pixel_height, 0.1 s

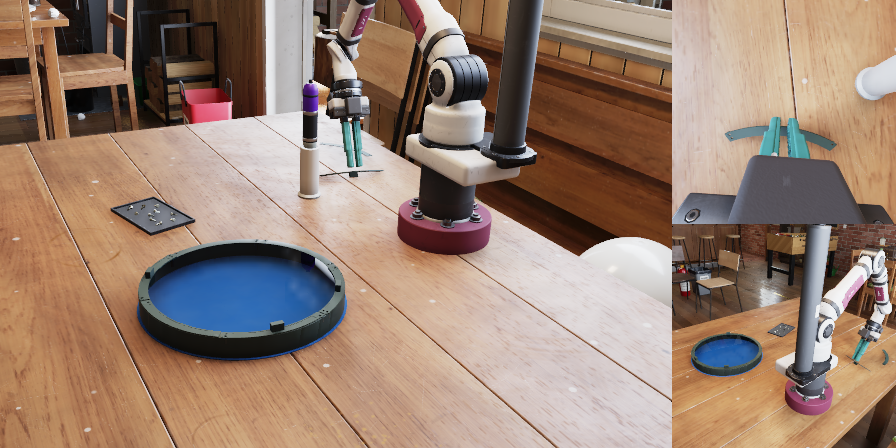R 56 547 1555, 13 91 -40, -95 0 -31, 8. Camera 585, 1 41 91, 100 -3 0

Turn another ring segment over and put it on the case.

R354165029500501500501
